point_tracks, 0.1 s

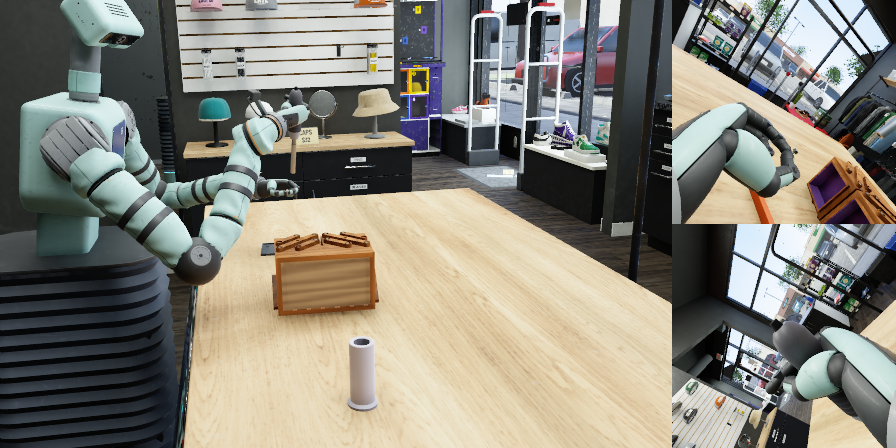R -99 -288 1498, -13 -59 80, 99 1 17, 0, tips 11 47 97, 18 24 96, 5 35 64. L -122 -75 1652, 33 35 -88, -94 12 -31, 0, tips 15 -33 90, 16 -44 92, 6 -36 59. Base. Camera 543, -3 -96 -27
0: (296.5, 122.0, 1.403)
1: (287.7, 97.5, 1.497)
2: (296.4, 97.8, 1.500)
3: (0.011, 0.047, 0.097)
4: (0.018, 0.024, 0.096)
5: (0.005, 0.035, 0.064)
10: (275.0, 179.7, 1.758)
11: (283.1, 193.7, 1.649)
12: (290.7, 192.9, 1.656)
13: (0.015, -0.033, 0.090)
14: (0.016, -0.044, 0.092)
15: (0.006, -0.036, 0.059)
base: (0.000, 0.000, 0.000)

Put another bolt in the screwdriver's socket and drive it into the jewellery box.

0: (297.4, 128.4, 1.429)
1: (287.2, 98.6, 1.513)
2: (295.8, 98.9, 1.517)
3: (0.018, 0.058, 0.092)
4: (0.020, 0.017, 0.090)
5: (0.005, 0.035, 0.061)
10: (275.0, 181.5, 1.755)
11: (283.3, 194.1, 1.645)
12: (290.9, 193.2, 1.652)
13: (0.015, -0.034, 0.090)
14: (0.016, -0.042, 0.091)
15: (0.006, -0.036, 0.060)
